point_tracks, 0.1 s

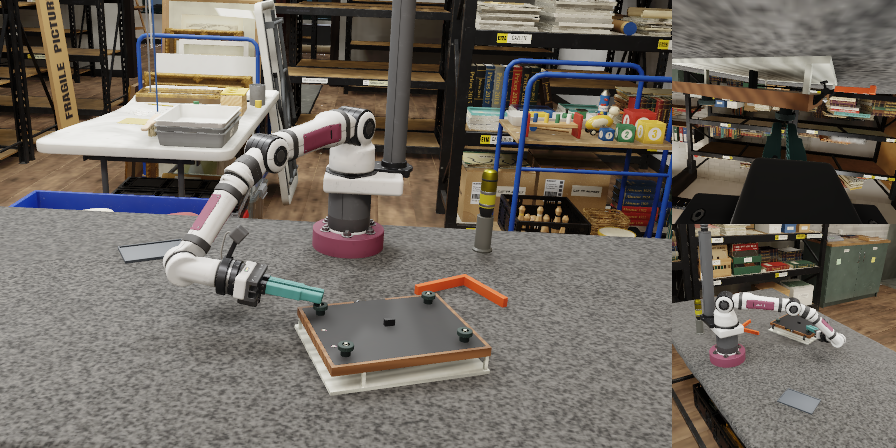R -35 124 1241, 98 21 -7, 13 -32 94, 6. Camera 608, 4 -94 -33
0: (248.5, 279.8, 1.249)
1: (313.9, 297.6, 1.229)
2: (316.3, 291.3, 1.254)

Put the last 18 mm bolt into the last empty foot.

0: (248.5, 280.4, 1.250)
1: (314.2, 297.4, 1.232)
2: (316.0, 292.6, 1.251)
